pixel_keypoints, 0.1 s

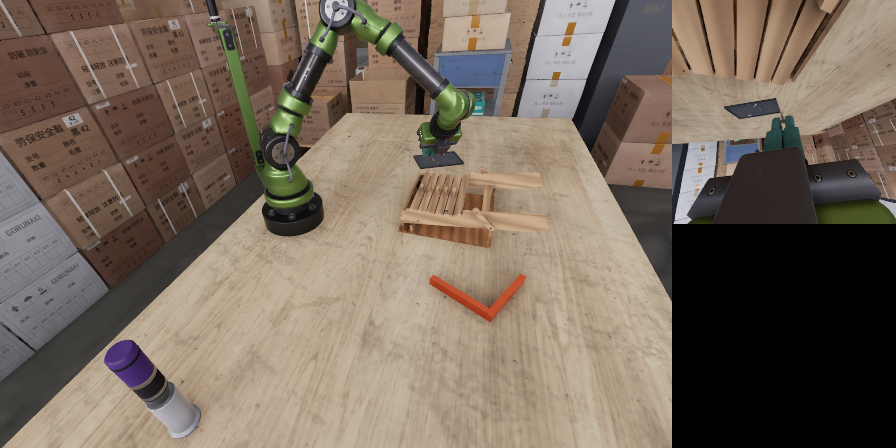R 261 -207 871, 2 21 98, -99 13 -1, 6. Camera 504, -10 -80 -60

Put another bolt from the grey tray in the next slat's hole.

R600381448595400455589400459
